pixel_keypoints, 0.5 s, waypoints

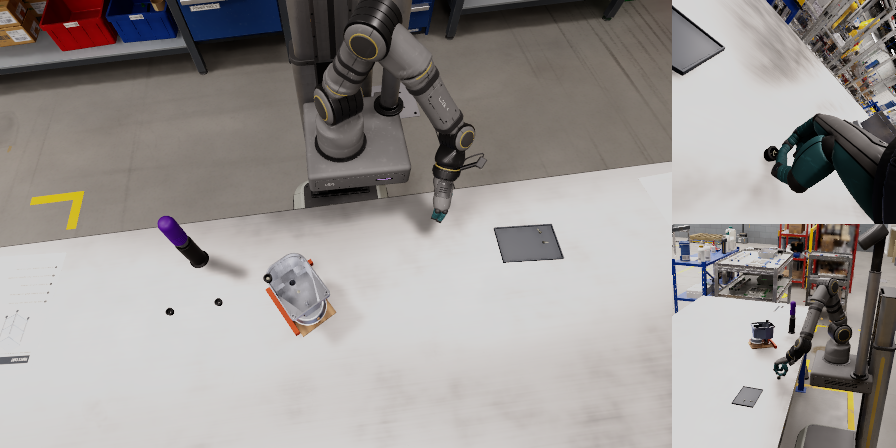R 266 -24 966, 4 46 89, -29 86 -43, 0, tips 15 35 90, 16 42 91, 6 37 56. Base. Camera 870, -4 -46 -89

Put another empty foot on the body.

R608442487599475488597485488t504520485i505482483m500501497 B500499500
